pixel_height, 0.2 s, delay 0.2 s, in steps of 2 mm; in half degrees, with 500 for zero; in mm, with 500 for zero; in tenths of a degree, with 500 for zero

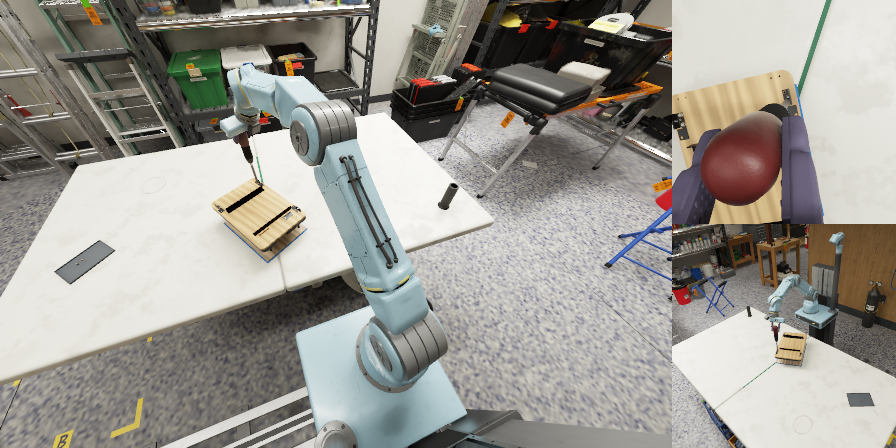R -296 397 693, -37 87 33, 67 0 74, 34. Base. Camera 698, 0 78 62, 100 0 0

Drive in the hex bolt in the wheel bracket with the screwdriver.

R245134151501500501492
